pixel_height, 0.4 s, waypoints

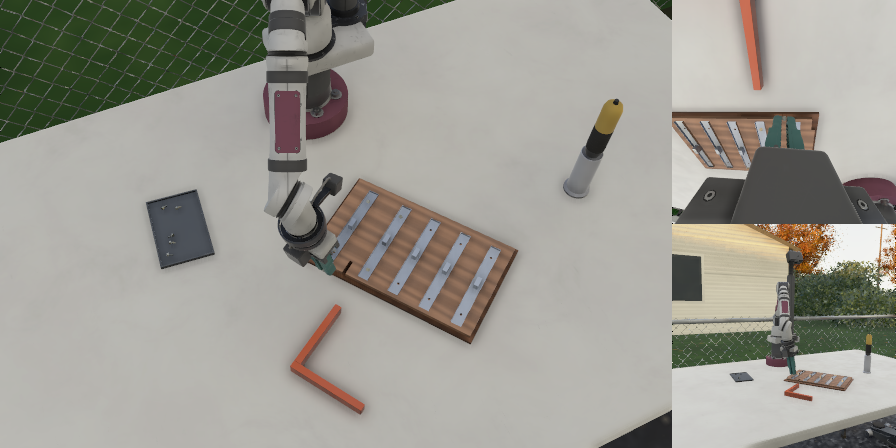R -17 1007 598, 19 97 15, -78 6 62, 7. Camera 1071, 0 83 56, 100 0 0

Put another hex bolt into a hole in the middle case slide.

R379273053486489516501
